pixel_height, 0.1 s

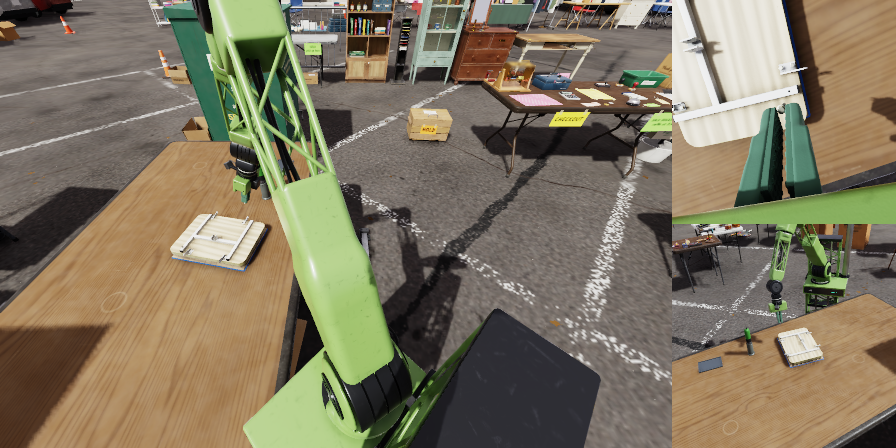R -350 628 753, -29 95 5, 21 2 98, 6. Base. Camera 790, 0 71 71, 100 0 0

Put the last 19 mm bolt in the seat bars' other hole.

R247210116500500500495
